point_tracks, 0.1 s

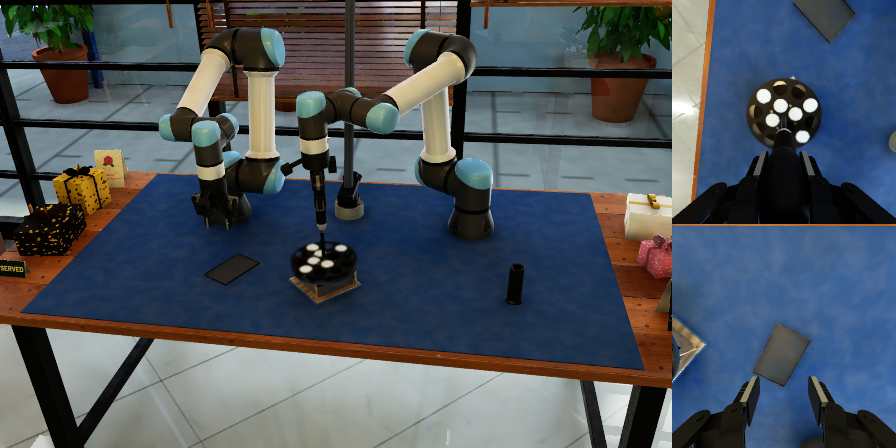R -342 -8 1912, 4 87 49, -98 -6 18, 52. L -45 -68 1812, 7 87 49, -7 -48 87, 34. Camera 1867, -4 -87 -49
0: (212.0, 183.2, 1.853)
1: (229.2, 221.1, 1.905)
2: (205.6, 219.7, 1.918)
10: (314.8, 158.3, 1.754)
11: (318.1, 193.9, 1.836)
12: (319.0, 202.6, 1.789)

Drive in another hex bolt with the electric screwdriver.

0: (212.0, 183.2, 1.853)
1: (229.1, 221.1, 1.905)
2: (205.6, 219.7, 1.918)
10: (315.2, 159.7, 1.756)
11: (318.6, 196.1, 1.833)
12: (319.3, 203.3, 1.795)
